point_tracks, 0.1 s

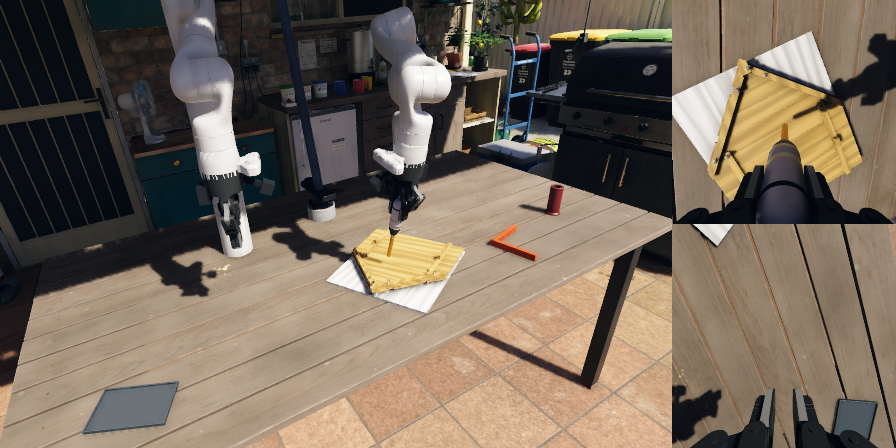R -211 23 836, 7 88 46, 16 45 -88, 14. L 155 -38 992, -6 78 62, -53 -55 64, 32. Camera 641, -7 -88 -46
0: (223.3, 180.5, 0.781)
1: (235.1, 230.2, 0.852)
2: (234.0, 237.9, 0.821)
10: (405.9, 165.6, 0.918)
11: (391.1, 202.3, 1.009)
12: (404.2, 213.3, 0.975)

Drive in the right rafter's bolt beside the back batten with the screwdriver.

0: (223.3, 180.4, 0.781)
1: (235.0, 230.1, 0.851)
2: (234.0, 237.8, 0.821)
10: (416.6, 163.3, 0.911)
11: (406.4, 206.0, 0.985)
12: (412.6, 209.5, 0.972)
